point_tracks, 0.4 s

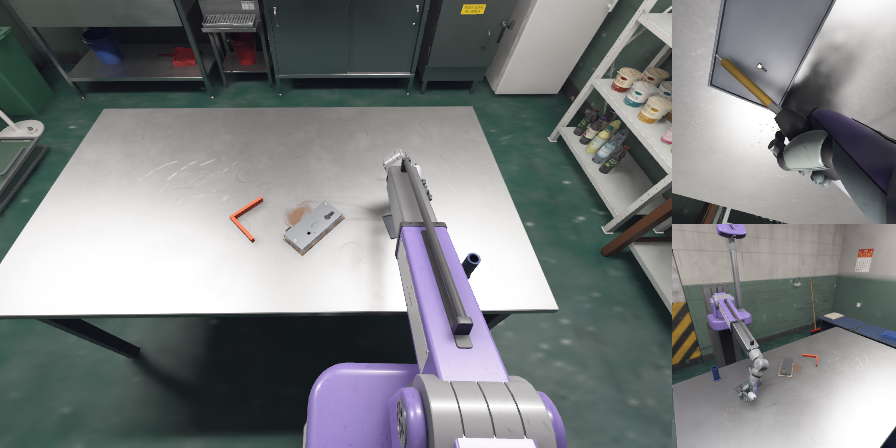R 343 -106 1116, 95 14 27, -30 38 87, 0, tips 36 65 102, 19 31 74, 5 28 74, -9 26 69, -20 27 69. Base. Head 1 55. Camera 894, 0 -57 -82
0: (401.5, 187.4, 1.084)
1: (433.5, 191.8, 1.107)
2: (430.3, 194.5, 1.125)
3: (0.036, 0.065, 0.102)
4: (0.019, 0.031, 0.074)
5: (0.005, 0.028, 0.074)
6: (-0.009, 0.026, 0.069)
7: (-0.020, 0.027, 0.069)
base: (0.000, 0.000, 0.000)
head: (0.017, 0.960)

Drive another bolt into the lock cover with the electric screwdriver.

0: (401.8, 187.0, 1.081)
1: (433.9, 191.4, 1.105)
2: (430.6, 194.0, 1.122)
3: (0.034, 0.070, 0.099)
4: (0.019, 0.030, 0.065)
5: (0.006, 0.028, 0.073)
6: (-0.008, 0.028, 0.052)
7: (-0.018, 0.027, 0.050)
head: (0.016, 0.960)
